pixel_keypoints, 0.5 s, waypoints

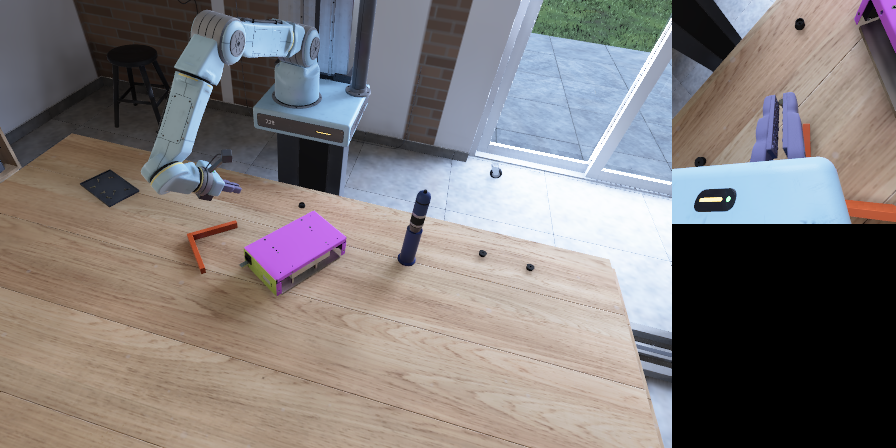R -262 -92 1103, 63 12 77, 57 60 -56, 6. Base. Camera 825, 7 -72 -69

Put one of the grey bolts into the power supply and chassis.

R391439518436461474435468475 B500500500
